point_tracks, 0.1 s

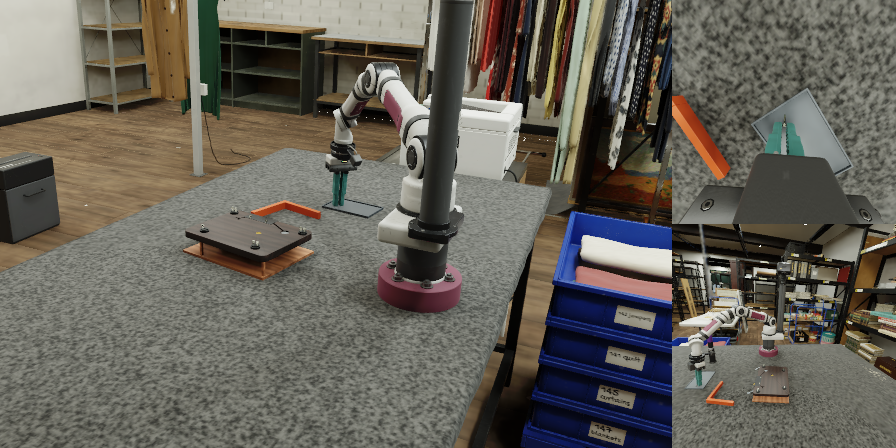R 6 -64 1780, -8 90 43, 93 -9 35, 6. Camera 587, 4 -93 -36
0: (340.6, 160.6, 1.728)
1: (332.9, 200.7, 1.775)
2: (341.5, 200.0, 1.784)

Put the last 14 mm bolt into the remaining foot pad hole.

0: (340.4, 159.9, 1.727)
1: (333.1, 200.1, 1.774)
2: (341.1, 199.4, 1.783)
